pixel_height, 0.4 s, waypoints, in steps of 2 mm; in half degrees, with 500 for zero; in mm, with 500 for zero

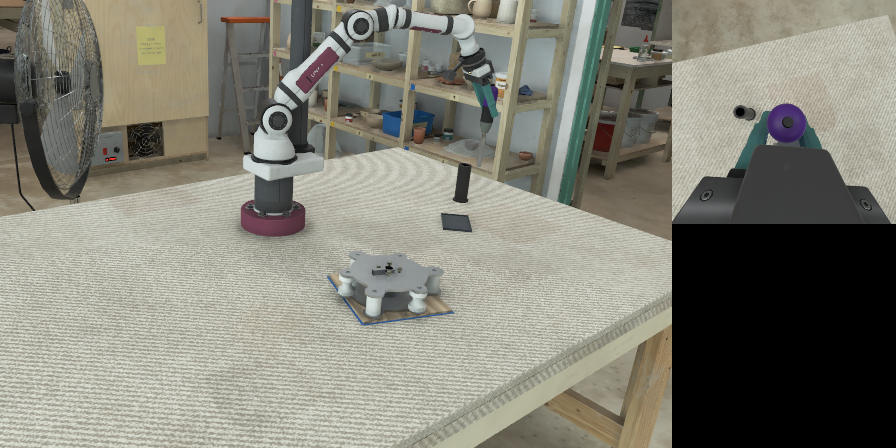R 440 356 1771, 44 88 15, 33 -1 -94, 34. Camera 1419, 2 37 93, 100 -6 0

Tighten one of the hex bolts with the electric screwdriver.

R497123531498500505485
